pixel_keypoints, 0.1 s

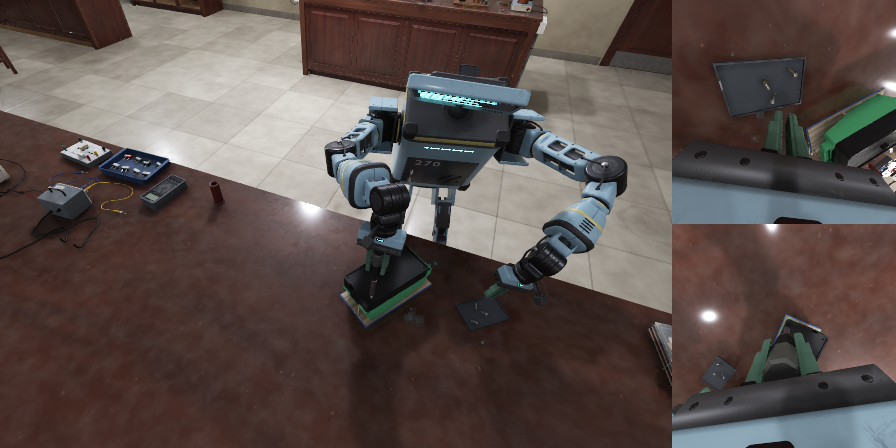R 105 114 899, -8 82 57, -94 -26 24, 29. L 483 219 1071, -42 59 69, -91 -25 -34, 7. Base. Camera 1009, 1 -70 -72

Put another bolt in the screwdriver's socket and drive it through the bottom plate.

R543512506544569507529563504 L677576499648607499657605504
